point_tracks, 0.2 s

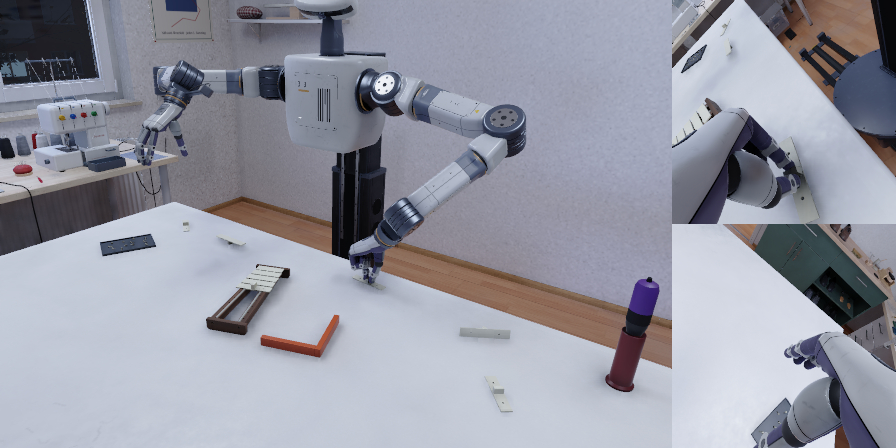R -454 -180 1284, -1 93 38, -59 30 -75, 96, tips 15 -12 123, 21 106 124, 4 106 125, -13 107 122, -28 104 102. L 82 136 1244, -1 93 38, 78 24 -58, 0, tips 15 -34 125, 16 -52 126, 7 -43 66, -10 -41 59, -21 -41 53. Base. Camera 617, 1 -93 -38
0: (159.5, 109.9, 1.238)
1: (183.2, 151.4, 1.327)
2: (146.0, 159.8, 1.240)
3: (0.015, -0.012, 0.123)
4: (0.021, 0.106, 0.124)
5: (0.004, 0.106, 0.125)
6: (-0.013, 0.107, 0.122)
7: (-0.028, 0.104, 0.102)
10: (368.3, 232.8, 1.198)
11: (369.8, 276.6, 1.238)
12: (363.5, 274.2, 1.249)
13: (0.015, -0.034, 0.125)
14: (0.016, -0.052, 0.126)
15: (0.007, -0.043, 0.066)
16: (-0.010, -0.041, 0.059)
17: (-0.021, -0.041, 0.053)
base: (0.000, 0.000, 0.000)

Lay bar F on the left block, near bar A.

0: (159.5, 109.9, 1.238)
1: (183.2, 151.4, 1.327)
2: (145.9, 159.8, 1.240)
10: (365.1, 224.4, 1.184)
11: (366.7, 268.8, 1.224)
12: (360.2, 266.5, 1.236)
13: (0.016, -0.044, 0.122)
14: (0.017, -0.047, 0.124)
15: (0.007, -0.044, 0.065)
16: (-0.010, -0.042, 0.058)
17: (-0.021, -0.041, 0.052)
